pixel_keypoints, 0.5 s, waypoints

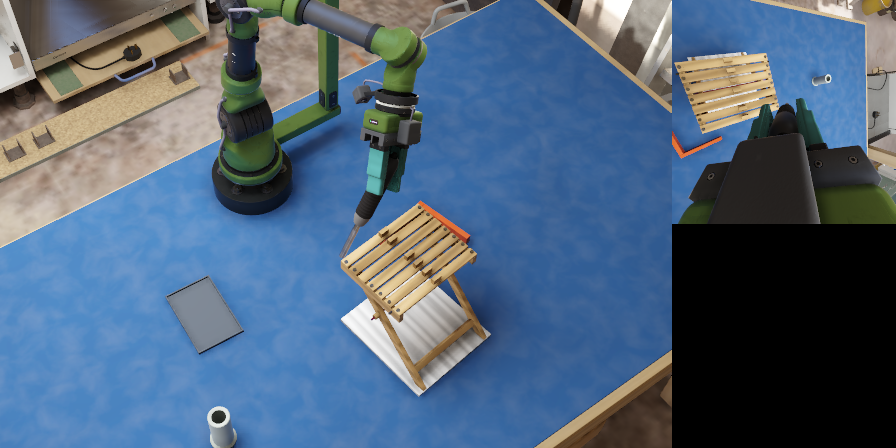R 78 -64 1550, -12 95 30, -68 14 -72, 32. Camera 1605, 0 -59 -81

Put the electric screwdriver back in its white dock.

R503448444492549449479548469
